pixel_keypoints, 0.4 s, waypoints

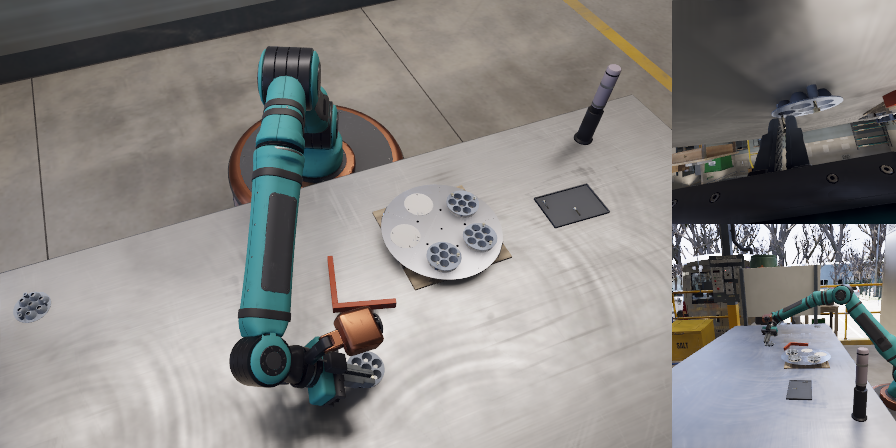R 56 287 1071, 81 27 52, -14 -77 63, 6. Base. Camera 1046, 0 -63 -78

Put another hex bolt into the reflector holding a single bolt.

R476715499531744496527714504 B499501500
